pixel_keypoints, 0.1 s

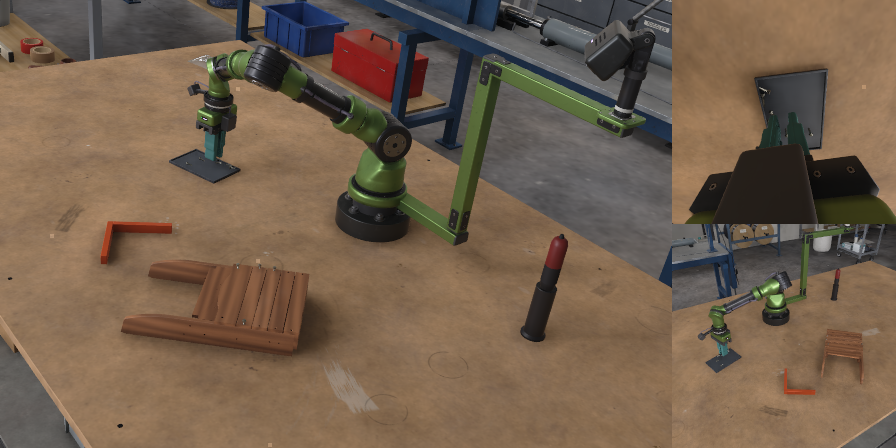R -296 -173 1994, -15 84 53, -52 39 -76, 14. Camera 1696, 11 -85 -51

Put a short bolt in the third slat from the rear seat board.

R378324503
